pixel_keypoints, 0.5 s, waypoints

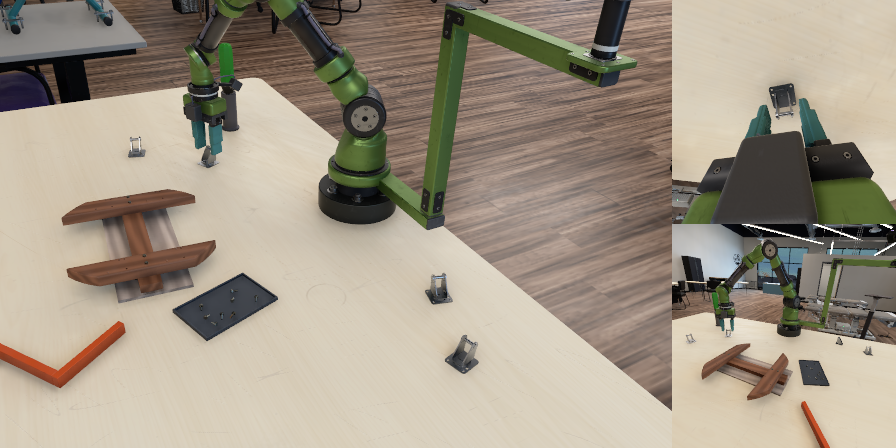R -304 -187 1449, -3 84 54, -81 -34 48, 42. Camera 674, 3 -84 -54

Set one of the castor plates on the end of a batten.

R368315503376388509369385496
